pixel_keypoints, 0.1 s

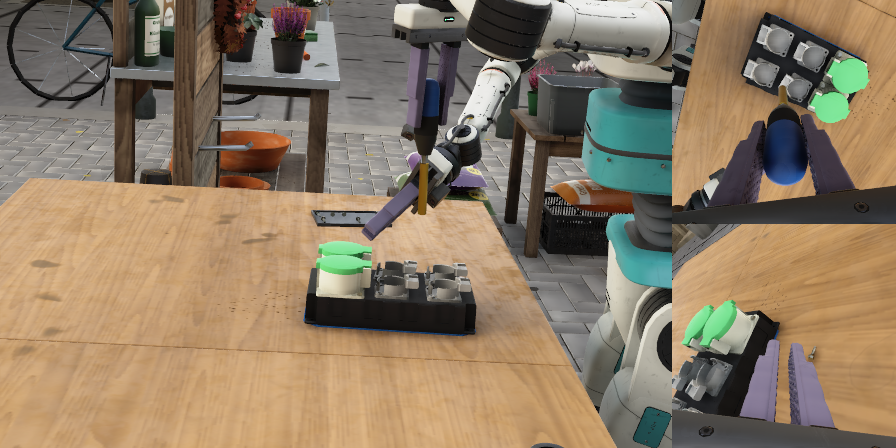R 62 8 1894, -65 58 -49, -25 45 86, 11. L 136 -159 1671, -9 93 36, -86 11 -50, 36. Base. Camera 1363, 6 -96 -27

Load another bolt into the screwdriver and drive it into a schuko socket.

R577443498536500499533513499 L599220500577340501601337498 B500500500
